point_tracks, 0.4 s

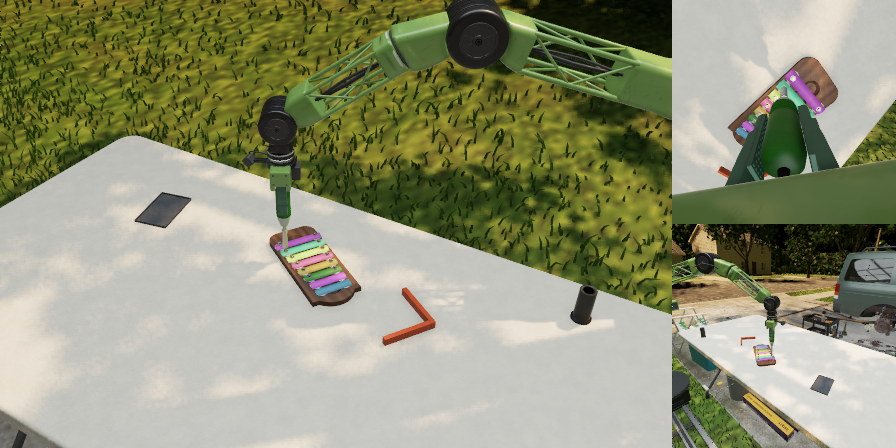R -128 -36 1696, 0 81 59, 0 -59 81, 36. Base. Camera 1123, 1 -81 -59
0: (280.5, 166.0, 1.625)
1: (281.9, 214.8, 1.673)
2: (283.4, 201.8, 1.718)
base: (0.000, 0.000, 0.000)

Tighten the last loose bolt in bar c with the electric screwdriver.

0: (275.9, 159.2, 1.637)
1: (277.7, 206.0, 1.691)
2: (278.8, 196.8, 1.724)
